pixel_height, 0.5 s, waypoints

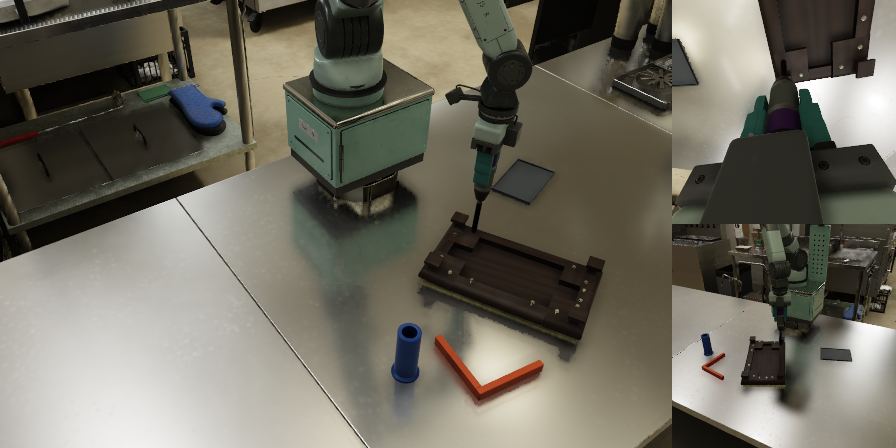R 281 694 961, -1 100 0, -49 0 -87, 33. Camera 882, 0 65 76, 100 0 0

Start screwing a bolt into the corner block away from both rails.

R485165202500495500467
